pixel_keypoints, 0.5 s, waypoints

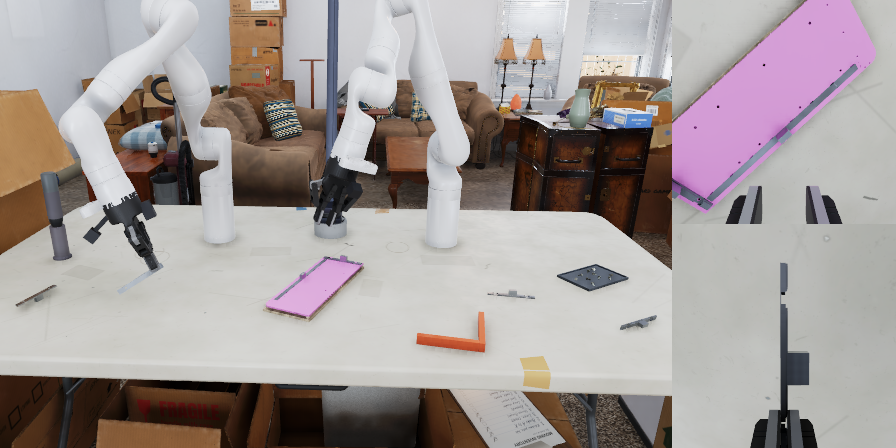R -399 77 1177, 37 89 26, -26 -17 95, 3. L -23 -21 1284, -33 89 32, -86 -14 -49, 26. Camera 585, 0 -94 -33

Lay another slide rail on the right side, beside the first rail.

R309474503341546507344540501 L499407444464469448481482439
